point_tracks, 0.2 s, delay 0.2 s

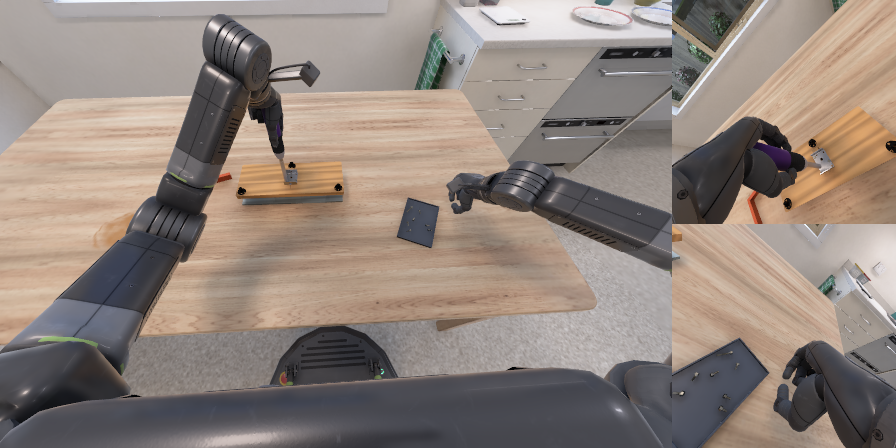R 321 -53 624, 0 53 85, 6 -85 53, 1, tips 17 35 106, 18 59 108, 6 43 74, -10 41 66, -22 39 60. L -145 -210 545, -7 60 80, 7 80 -59, 23, tips 15 -28 123, 23 -66 125, 6 -66 124, -10 -41 57, -22 -41 51. Base. Head -3 53. Camera 555, 0 -53 -85
0: (474.1, 172.6, 0.522)
1: (452.1, 207.0, 0.619)
2: (450.5, 200.9, 0.630)
3: (0.017, 0.035, 0.106)
4: (0.018, 0.059, 0.108)
5: (0.006, 0.043, 0.074)
6: (-0.010, 0.041, 0.066)
7: (-0.022, 0.039, 0.060)
10: (266.0, 80.9, 0.449)
11: (273.8, 140.9, 0.532)
12: (275.3, 130.7, 0.557)
13: (0.015, -0.028, 0.123)
14: (0.023, -0.066, 0.125)
15: (0.006, -0.066, 0.124)
16: (-0.010, -0.041, 0.057)
17: (-0.022, -0.041, 0.051)
base: (0.000, 0.000, 0.000)
head: (-0.059, 0.922)

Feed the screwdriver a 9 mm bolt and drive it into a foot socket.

0: (474.1, 172.6, 0.522)
1: (452.0, 206.9, 0.619)
2: (450.4, 200.8, 0.630)
10: (262.8, 81.7, 0.450)
11: (272.7, 139.8, 0.537)
12: (273.8, 133.1, 0.554)
13: (0.017, -0.049, 0.116)
14: (0.022, -0.056, 0.122)
15: (0.006, -0.057, 0.121)
16: (-0.010, -0.042, 0.056)
17: (-0.021, -0.041, 0.051)
